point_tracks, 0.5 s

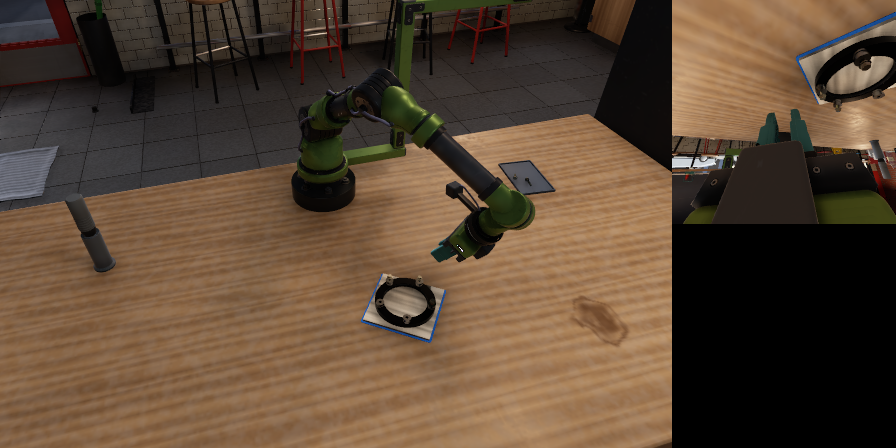R 222 55 1004, -35 36 87, -65 57 -50, 20. Camera 782, -2 -76 -65
0: (476.7, 229.5, 0.900)
1: (447.0, 243.6, 1.014)
2: (436.5, 255.3, 0.994)

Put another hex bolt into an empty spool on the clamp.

0: (504.6, 191.0, 0.959)
1: (488.4, 220.2, 1.066)
2: (477.2, 229.6, 1.048)
